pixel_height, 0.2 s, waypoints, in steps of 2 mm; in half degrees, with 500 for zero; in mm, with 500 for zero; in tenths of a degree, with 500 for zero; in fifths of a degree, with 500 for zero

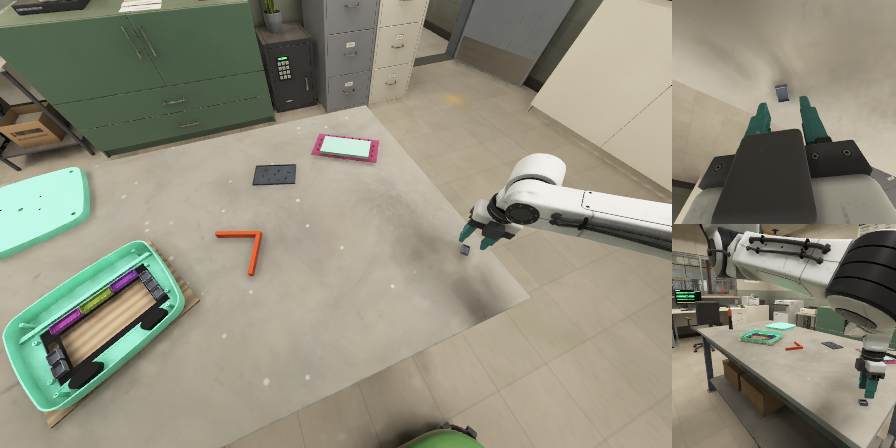R 367 529 305, 0 100 1, -89 -1 45, 44. Base. Head -20 56. Camera 1349, 0 83 56, 100 0 0

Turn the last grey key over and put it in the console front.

R470243401500501500486
